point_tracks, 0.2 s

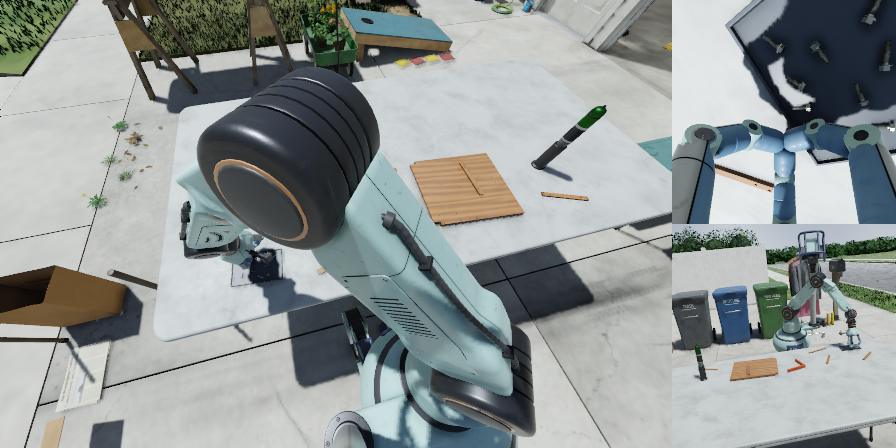R -260 77 674, -4 21 98, -78 60 -16, 0, tips 0 -8 131, 7 4 132, -6 4 132. Base. Head -14 62. Camera 650, 0 -47 -88
0: (232.5, 244.0, 0.557)
1: (251.4, 246.6, 0.676)
2: (245.8, 250.7, 0.672)
3: (0.000, -0.008, 0.131)
4: (0.007, 0.004, 0.132)
5: (-0.006, 0.004, 0.132)
base: (0.000, 0.000, 0.000)
head: (-0.245, 1.081)

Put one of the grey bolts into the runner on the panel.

0: (232.1, 244.4, 0.553)
1: (250.9, 244.0, 0.673)
2: (245.4, 248.2, 0.671)
3: (0.000, -0.006, 0.131)
4: (0.004, 0.002, 0.130)
5: (-0.004, 0.003, 0.130)
head: (-0.247, 1.079)
